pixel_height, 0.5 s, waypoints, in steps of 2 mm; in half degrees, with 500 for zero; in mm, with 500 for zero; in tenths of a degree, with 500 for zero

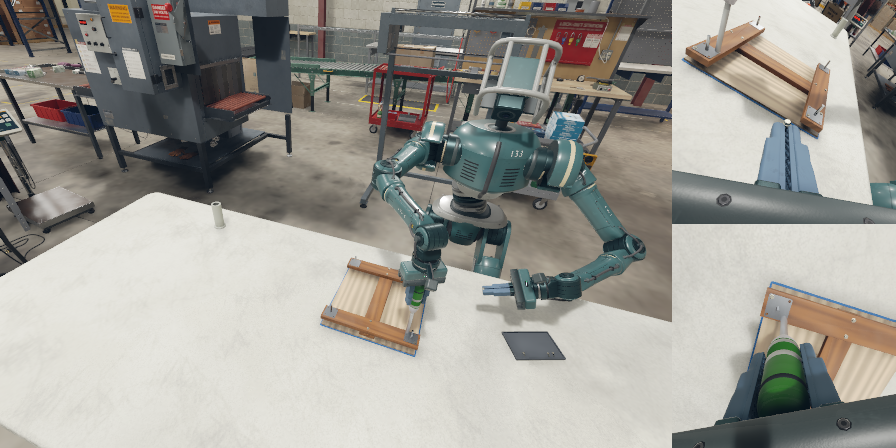R 244 660 616, 0 100 -1, -99 -1 -17, 31. L 488 708 704, -90 36 23, 15 -25 96, 2. Base. Camera 1595, 2 56 82, 100 -4 0

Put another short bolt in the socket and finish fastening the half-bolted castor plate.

R414299465500500500469 L481286445477512522498 B500500500
